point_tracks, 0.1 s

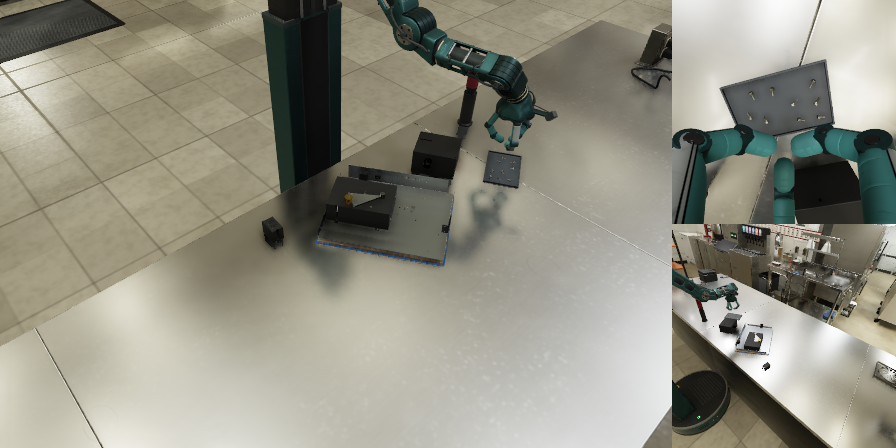R 466 -219 1438, 1 71 70, -88 33 -33, 15, tips 0 -16 137, 14 8 136, -14 8 136. Base. Camera 932, 0 -72 -69
0: (515.3, 104.8, 1.354)
1: (510.1, 141.2, 1.443)
2: (500.0, 144.8, 1.432)
3: (0.000, -0.016, 0.137)
4: (0.014, 0.008, 0.136)
5: (-0.014, 0.008, 0.136)
base: (0.000, 0.000, 0.000)

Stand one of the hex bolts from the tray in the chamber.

0: (514.8, 109.6, 1.360)
1: (510.3, 146.2, 1.448)
2: (499.0, 148.7, 1.440)
